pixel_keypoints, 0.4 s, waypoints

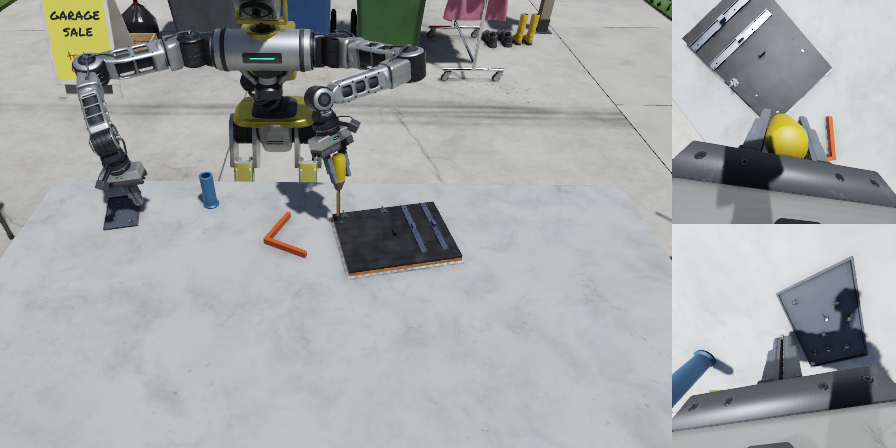R -578 -70 1476, 15 69 71, -99 11 9, 2. L 12 -129 1337, 26 87 42, -71 46 -53, 37. Base. Camera 978, 0 -75 -66

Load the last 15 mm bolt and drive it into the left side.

R291423485324457488320462487 L462343487466414488481405483 B500500500
